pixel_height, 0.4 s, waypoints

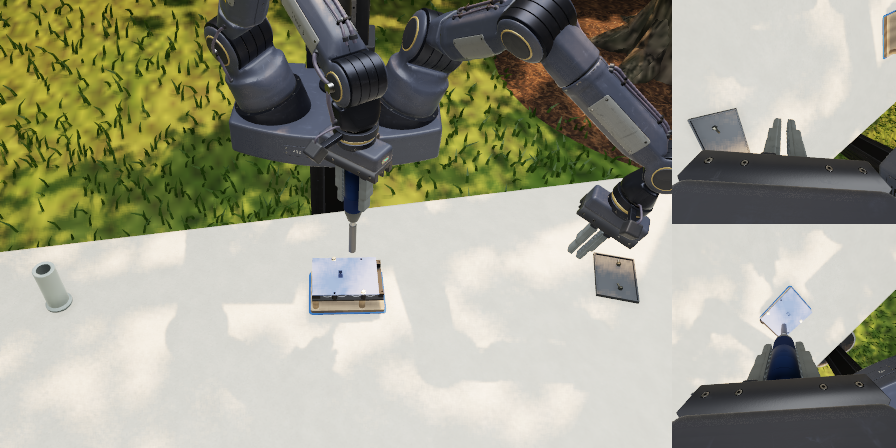R 32 680 768, 0 100 0, -79 0 62, 32. L 451 823 790, -36 93 8, -82 -35 44, 7. Base. Camera 920, 0 69 72, 100 0 0

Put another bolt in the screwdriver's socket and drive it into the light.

R353196241500500500468 L621255077509464469501 B500500500
